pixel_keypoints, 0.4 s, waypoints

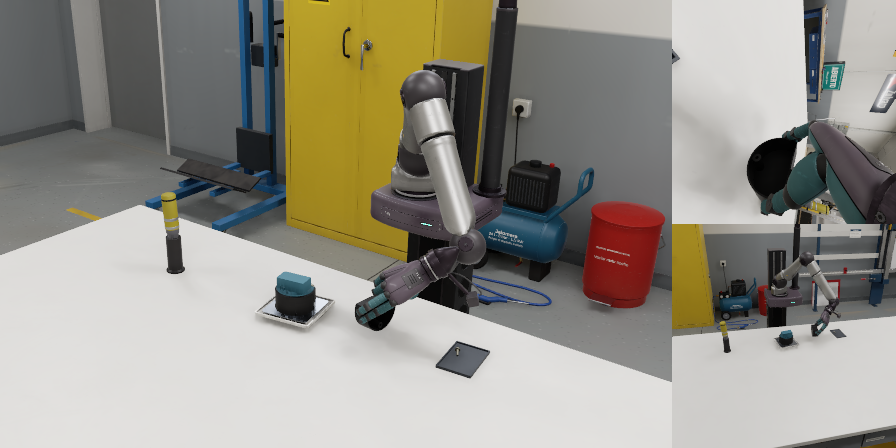R 93 181 1649, -54 44 72, -68 27 -68, 90, tips 15 -5 124, 24 101 126, 6 97 126, -10 43 56, -22 42 51. Base. Camera 880, 1 -92 -38

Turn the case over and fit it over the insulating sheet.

R582607508553618502529642505t500515502i499495501m501494500r500500500l500500500 B500500500
